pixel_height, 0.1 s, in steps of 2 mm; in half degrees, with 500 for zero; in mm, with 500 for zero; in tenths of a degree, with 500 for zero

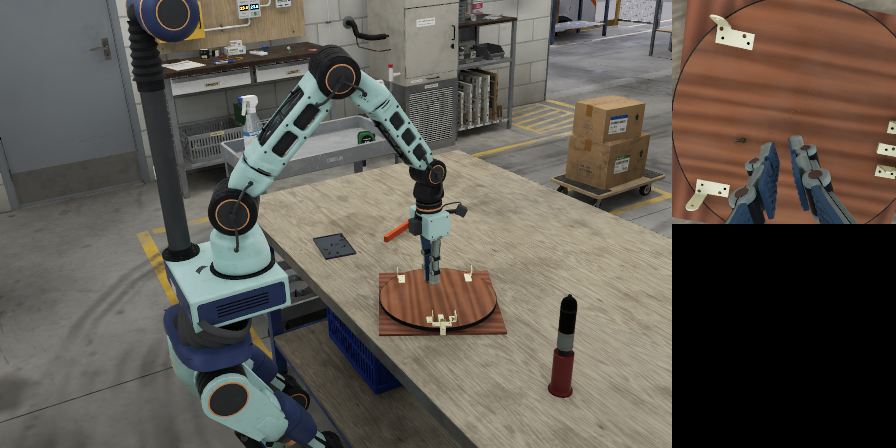R 194 804 1425, 3 100 0, 39 -1 -92, 14. Base. Camera 1635, -3 41 91, 100 6 0

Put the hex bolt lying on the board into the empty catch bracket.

R430271416499461501500 B500500500
